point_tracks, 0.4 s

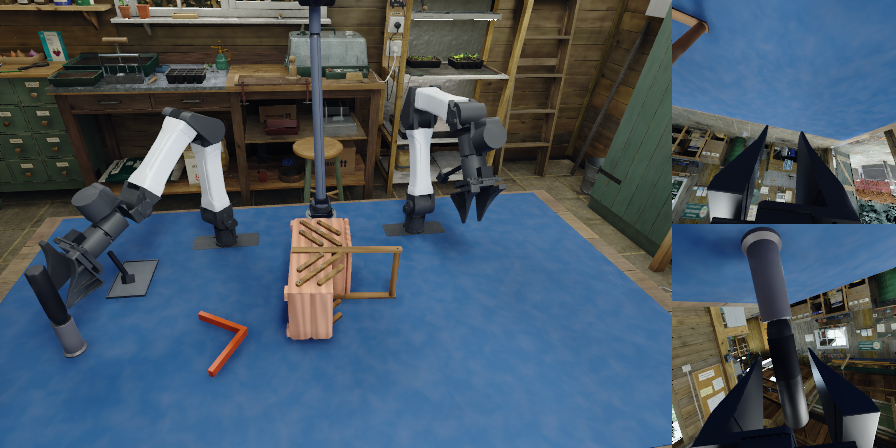R -568 153 839, -44 72 -53, 89 27 -37, 60. L 333 -16 1000, 13 99 -1, 97 -12 21, 40. Camera 744, 2 -83 -55
0: (104.0, 252.8, 0.904)
1: (48.8, 290.5, 0.854)
2: (73.3, 303.4, 0.824)
10: (463.6, 168.5, 1.001)
11: (480.9, 215.3, 1.006)
12: (459.1, 218.2, 0.993)

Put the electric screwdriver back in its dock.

0: (111.4, 245.9, 0.916)
1: (56.9, 282.1, 0.866)
2: (81.2, 294.7, 0.836)
